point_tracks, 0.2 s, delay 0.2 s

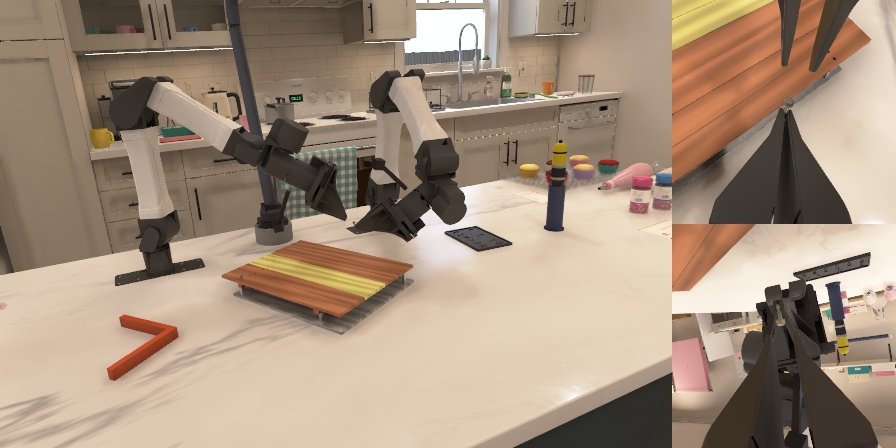R 12 -19 1028, 89 40 19, -7 -30 95, 14. L 54 2 1035, -77 63 12, -8 -28 96, 2. Camera 412, -7 -95 -30
0: (290.6, 191.9, 1.005)
1: (340.9, 216.7, 1.011)
2: (339.7, 212.3, 1.044)
10: (401.7, 189.4, 1.021)
11: (358.5, 222.4, 1.046)
12: (359.8, 225.2, 1.025)

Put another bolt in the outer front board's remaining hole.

0: (290.8, 191.9, 1.005)
1: (341.1, 216.8, 1.012)
2: (339.8, 212.4, 1.044)
10: (399.8, 189.7, 1.020)
11: (355.9, 221.7, 1.045)
12: (357.0, 224.3, 1.026)
